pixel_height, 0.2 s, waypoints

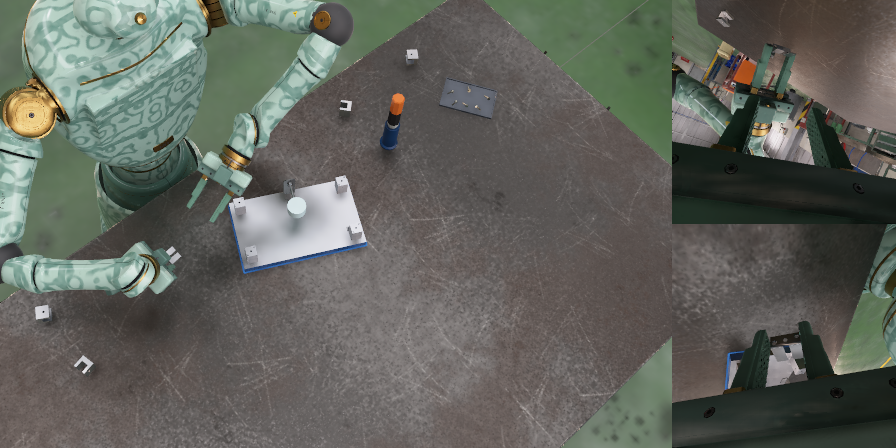R -299 1676 680, 15 86 49, -69 -26 67, 30. L -208 1583 770, -51 50 -71, 86 25 -44, 49. Base. Camera 1795, 5 90 42, 100 -6 0

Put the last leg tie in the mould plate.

R177245151523489484490 L202209211500500500500 B500500500
